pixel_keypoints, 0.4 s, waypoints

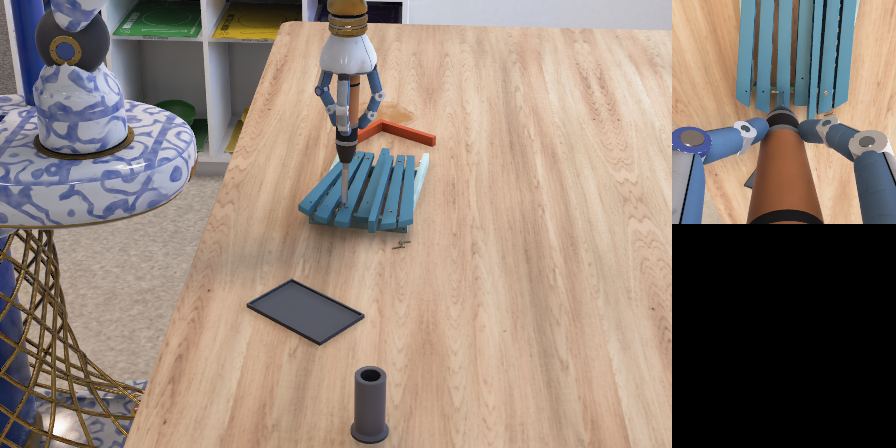R 20 -163 1790, 1 89 45, 76 29 -58, 29, tips 0 -23 145, 17 12 146, -21 12 145. Base. Camera 903, 0 -88 -48

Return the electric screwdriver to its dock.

R521239500508343498524351503t498518491i484493491m527481480 B500500500
